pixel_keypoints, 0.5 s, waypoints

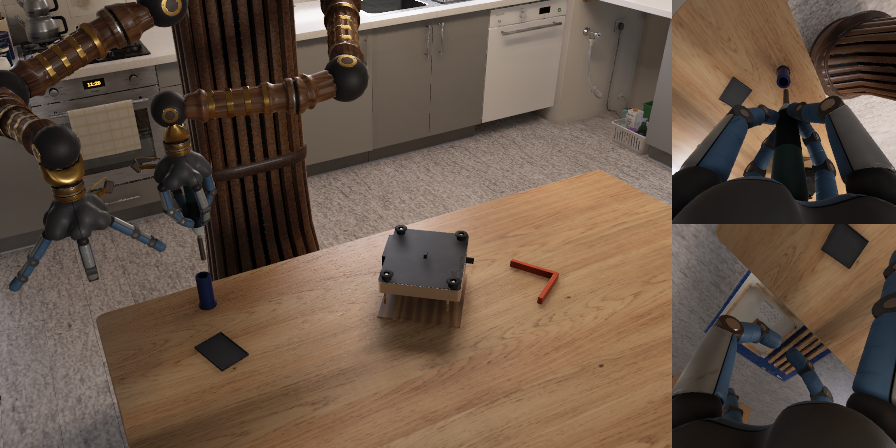R -505 99 1379, 4 85 52, 43 45 -78, 16, tips 0 -18 163, 146 0 157, 0 17 163, -144 0 160. L -348 -13 1622, 7 85 52, -64 -36 67, 21, tips 0 20 177, 13 -9 176, -14 -21 177, -25 13 176. Base. Camera 1832, -4 -86 -51

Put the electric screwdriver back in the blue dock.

R244496500255562502259577498t500501500i500500500m500500500r497500497 L347437505353499501358505507t501479487i471508478m510535477r530489482 B500500500
